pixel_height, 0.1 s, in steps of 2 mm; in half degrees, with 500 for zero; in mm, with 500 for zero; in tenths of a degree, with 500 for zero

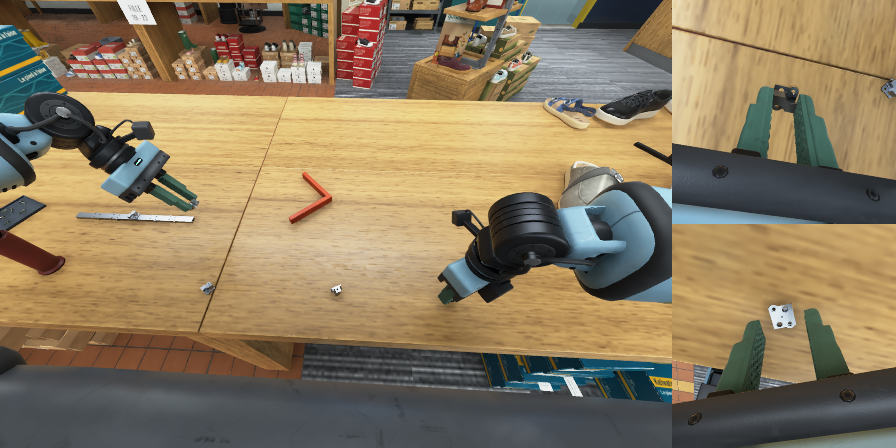R 230 437 163, 0 100 0, 91 1 42, 34. L -325 369 343, 53 85 -2, -4 0 -100, 19. Base. Camera 1235, 0 80 60, 100 0 0

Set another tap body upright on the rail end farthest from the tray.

R453292399500500500500 L169199428501501519481 B500500500
